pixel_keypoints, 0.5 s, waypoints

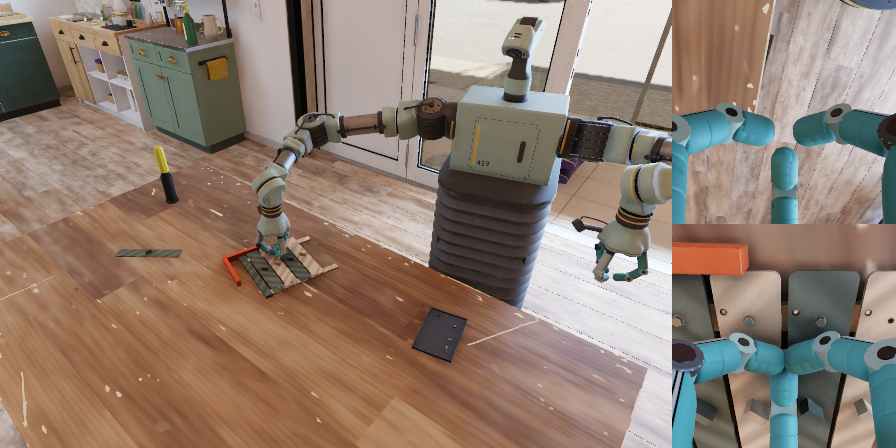R -180 92 1358, 2 83 56, 100 -3 1, 1, tips 0 -8 132, 8 4 132, -7 4 133. L 610 120 993, 2 83 56, -3 -56 83, 15, tips 0 15 132, 13 -8 133, -14 -8 133. Base. Camera 844, -3 -83 -56

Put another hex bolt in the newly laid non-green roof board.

R437496500436544500446544500t500497500i503502500m498501500 L787513500 B500500500
